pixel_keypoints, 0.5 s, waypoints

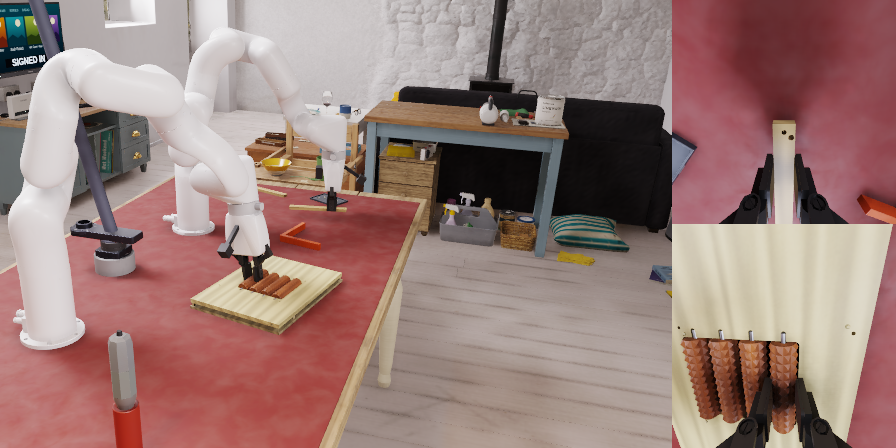R -205 113 1560, 9 95 28, -89 -5 45, 23. L -13 -70 2067, -4 94 35, -4 35 -94, 19. Camera 713, 4 -94 -35

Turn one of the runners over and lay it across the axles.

R410497500422568501410566499 L496411500495466502495463497
